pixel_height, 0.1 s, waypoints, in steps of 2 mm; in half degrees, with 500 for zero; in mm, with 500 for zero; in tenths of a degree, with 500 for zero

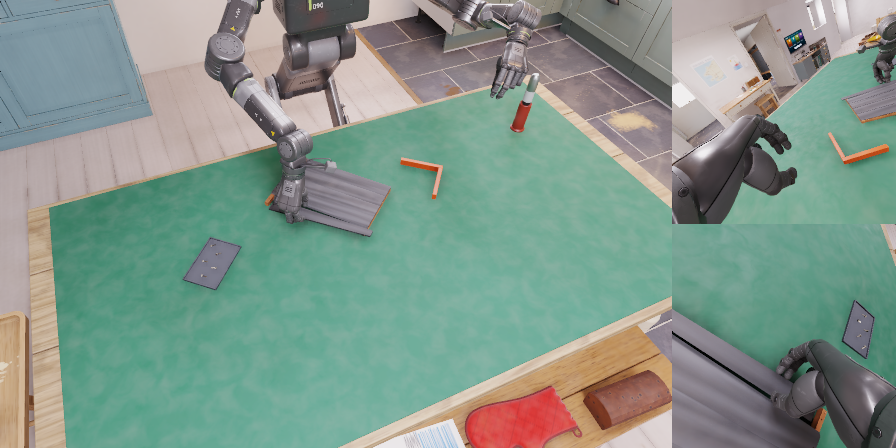R -90 1035 929, 16 91 37, -36 41 -84, 25, tips 15 27 124, 24 67 125, 6 67 125, -10 40 66, -21 39 59. L 461 825 1200, -25 93 -27, 12 30 94, 28, tips 15 -26 124, 23 -68 125, 6 -68 125, -10 -40 66, -21 -39 59. Base. Camera 1826, 0 76 65, 100 -1 0

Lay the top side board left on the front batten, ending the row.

R317214397500500497499t500501500i500499500r500501499l500500500 L494090501500500500500t500500500i500500500m500501500r500500500l500500500 B500500500
